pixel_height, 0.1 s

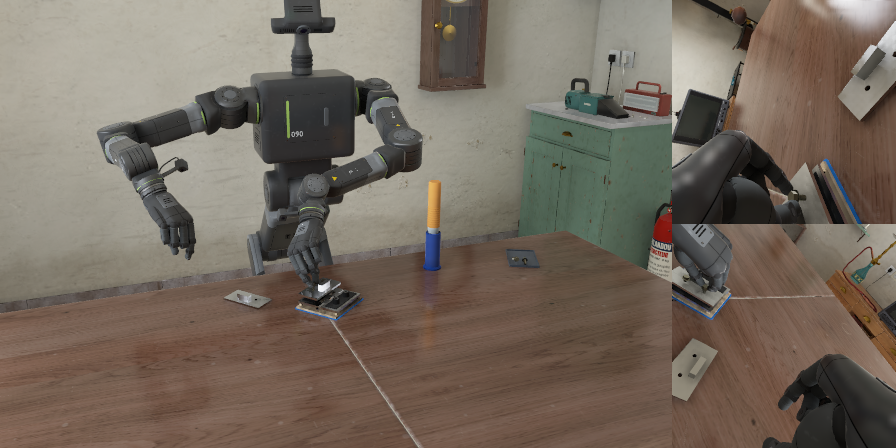R -356 519 1317, 1 100 0, 76 -1 -65, 18, tips 15 24 125, 15 69 125, 6 44 74, -9 40 66, -21 39 60. L -66 609 1350, 33 90 -28, 51 8 86, 0, tips 15 -37 124, 16 -58 125, 7 -44 69, -10 -41 61, -21 -40 55. Base. Camera 671, -1 33 94, 100 2 0

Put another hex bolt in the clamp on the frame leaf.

R180251152500500500501t500500500i500500500m500500499l500500499 L312280059502500498501t501496498i500504499m500500500r500500501l500500501 B500500500
